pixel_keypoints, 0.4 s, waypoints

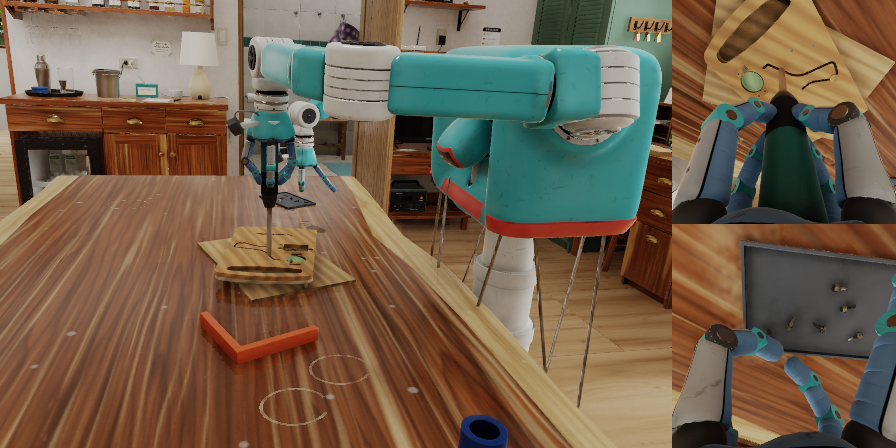R -97 -94 1508, -4 95 31, -2 -31 95, 7, tips 0 -10 111, 96 0 109, 0 10 111, -92 0 112. L -122 -83 982, -6 94 35, -99 -1 -15, 20, tips 0 17 122, 17 0 122, 0 -17 122, -18 0 122. Base. Camera 1166, 5 -95 -30

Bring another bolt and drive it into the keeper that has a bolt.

R466387500465451503465448497t500500500i499500501m500500500r496500497 L435340503427436503441437501t500475485i466498474m502536471r539498463 B500500500
